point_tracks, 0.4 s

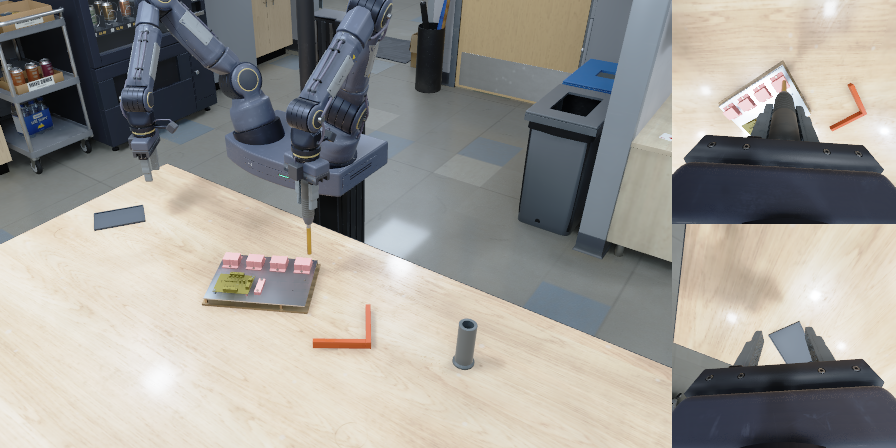R -538 -153 1824, 2 84 55, -4 55 -84, 60. L -71 -55 1522, -1 85 53, 72 38 -59, 31. Base. Camera 1007, -2 -84 -54
0: (143.5, 133.0, 1.759)
1: (154.9, 164.1, 1.858)
2: (147.1, 177.2, 1.791)
10: (305.2, 155.9, 1.458)
11: (313.4, 204.1, 1.507)
12: (298.9, 196.7, 1.537)
base: (0.000, 0.000, 0.000)

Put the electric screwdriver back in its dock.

0: (143.8, 133.3, 1.756)
1: (155.3, 164.4, 1.856)
2: (147.5, 177.5, 1.789)
10: (306.3, 156.8, 1.456)
11: (309.8, 202.6, 1.514)
12: (304.1, 199.7, 1.526)
base: (0.020, 0.095, 0.000)
